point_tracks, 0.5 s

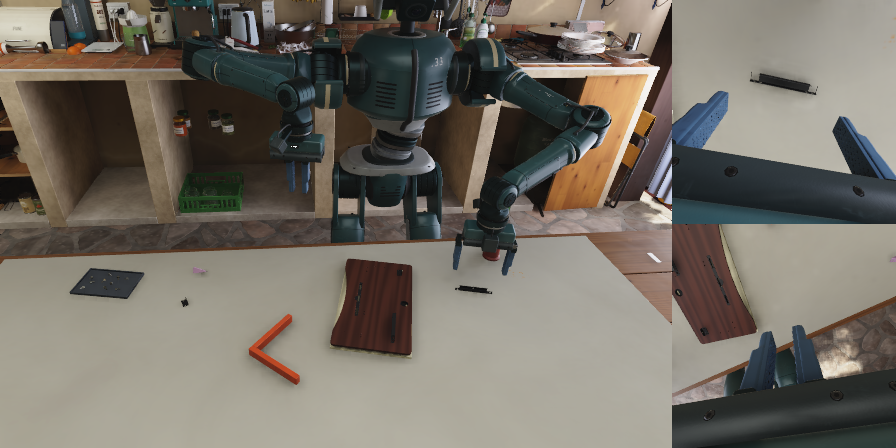R -84 -85 1022, -2 84 55, -99 -10 11, 19. L 356 105 1121, -2 83 55, 99 10 -12, 108. Base. Camera 1543, 2 -83 -55
0: (296.0, 135.1, 0.956)
1: (306.1, 186.1, 1.020)
2: (289.2, 184.6, 1.024)
10: (489.3, 225.3, 1.055)
11: (505.9, 268.7, 1.113)
12: (452.9, 262.7, 1.129)
base: (0.000, 0.000, 0.000)

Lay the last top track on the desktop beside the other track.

10: (484.3, 239.0, 1.086)
11: (500.7, 280.3, 1.145)
12: (449.2, 274.7, 1.160)
